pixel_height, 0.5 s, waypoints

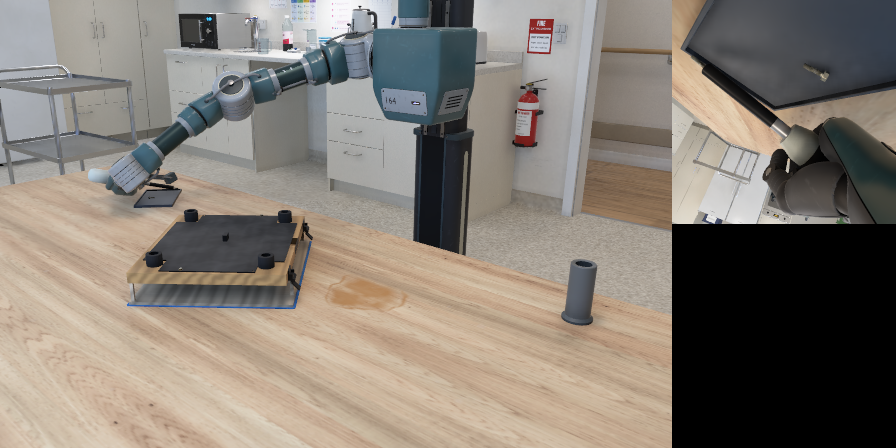R -557 400 1656, -26 -34 90, -29 92 26, 0, tips 35 64 102, 20 38 67, 6 37 67, -9 33 63, -22 32 59. Base. Camera 472, 0 32 95, 100 1 0

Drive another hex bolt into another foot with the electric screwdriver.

R127163080499500500500t499500500i501508490m500508494r499509493l500508488 B500500500
